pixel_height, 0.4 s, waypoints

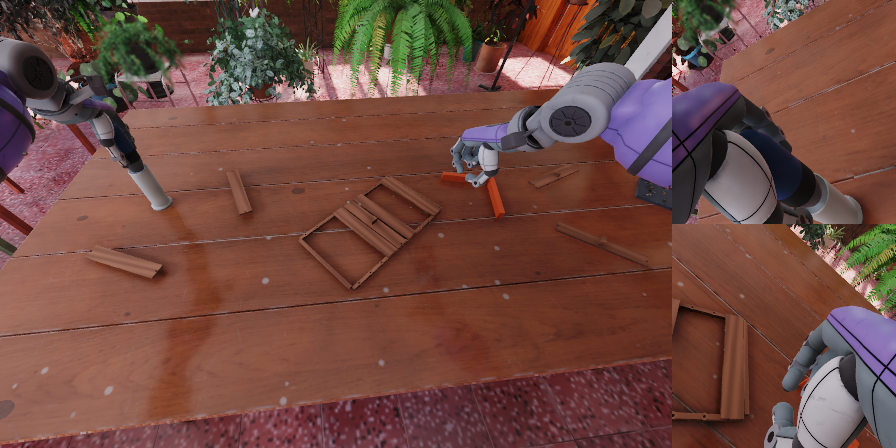R 257 347 412, 0 100 0, -29 0 96, 5, tips 17 33 107, 18 61 108, 7 44 74, -10 40 66. L -441 329 470, 3 100 -3, 36 -4 -93, 49, tips 15 -15 124, 21 -79 126, 4 -80 125, -12 -81 122. Base. Head -5 50. Camera 480, 0 77 64, 100 0 0

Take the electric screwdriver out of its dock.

R463177133500501500499t500500500i500500500m500500500r500500499 L125153149500500500502t500502500i500499500m500499500r500499500 B500500500 E499500
